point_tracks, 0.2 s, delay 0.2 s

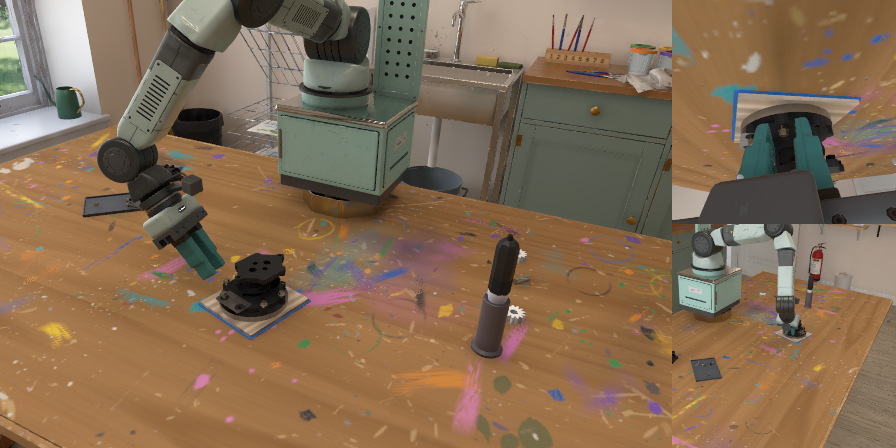R -214 72 897, 54 81 22, 30 -43 85, 21. Camera 545, 3 -88 -47
0: (166.6, 208.0, 0.871)
1: (203.6, 271.5, 0.880)
2: (215.5, 259.6, 0.915)

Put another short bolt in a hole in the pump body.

0: (144.5, 183.8, 0.900)
1: (174.3, 248.3, 0.920)
2: (188.3, 236.7, 0.952)
